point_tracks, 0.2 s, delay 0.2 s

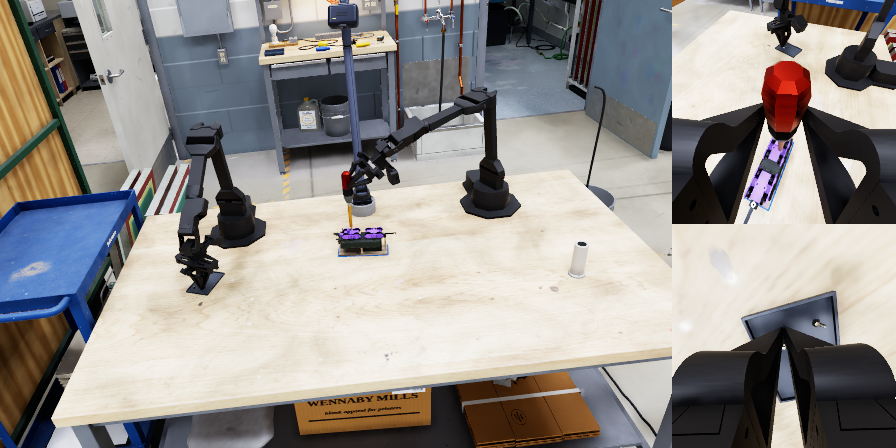R -422 195 1651, 8 86 50, -86 -20 48, 2. L 41 -127 1646, -74 66 11, -29 -46 84, 30. Camera 1003, -9 -85 -52
0: (193.3, 253.1, 1.591)
1: (204.1, 285.6, 1.646)
2: (199.0, 283.8, 1.657)
10: (376.7, 157.1, 1.633)
11: (345.6, 179.6, 1.667)
12: (350.6, 186.0, 1.625)

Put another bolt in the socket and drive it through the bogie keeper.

0: (193.3, 253.0, 1.591)
1: (203.9, 285.4, 1.647)
2: (199.2, 283.8, 1.656)
10: (376.8, 158.2, 1.636)
11: (346.2, 181.2, 1.666)
12: (350.2, 186.3, 1.632)
